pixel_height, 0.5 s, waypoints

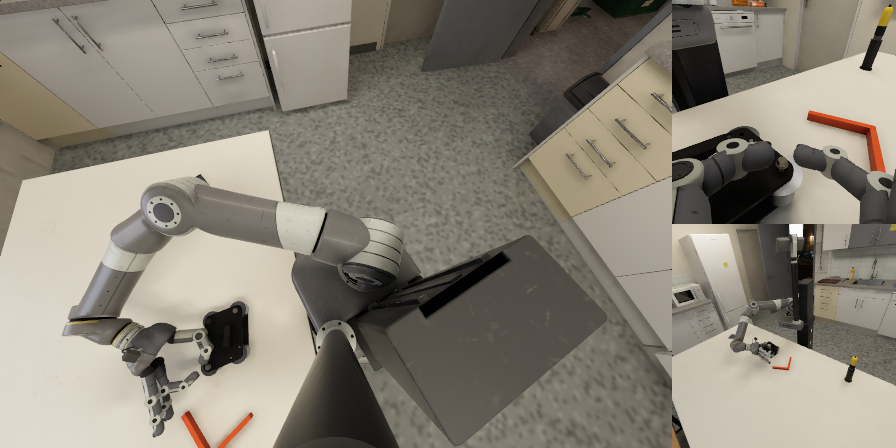R -343 671 -131, 85 32 -43, -45 0 -89, 17, tips 0 -21 158, 30 123 159, 0 19 160, -30 125 157. Base. Head -30 68. Camera 757, 0 93 37, 100 0 0

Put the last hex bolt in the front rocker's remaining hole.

R183339126510549512501t500500500i500503498m500500500r500499501 B500500500
